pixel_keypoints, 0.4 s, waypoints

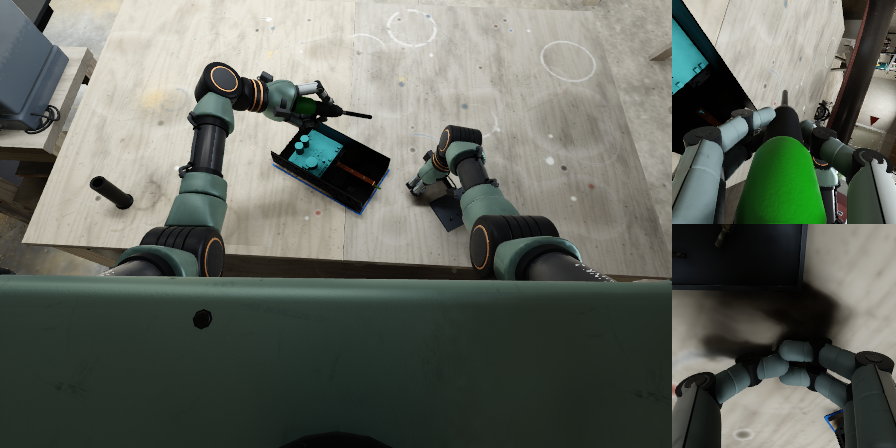R 240 -105 932, -12 30 95, -85 47 -26, 0, tips 0 -5 127, 12 5 128, -12 3 129. L -29 -260 736, 79 -7 61, 49 -53 -69, 20, tips 0 20 145, 12 -16 146, -12 -17 146. Base. Camera 830, 0 -36 -93

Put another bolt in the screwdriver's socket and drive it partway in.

R601415496585441496580446496t500501500i500500501m500499500 L439314499488320506483333492t500469485i500526488m500528485 B500499500
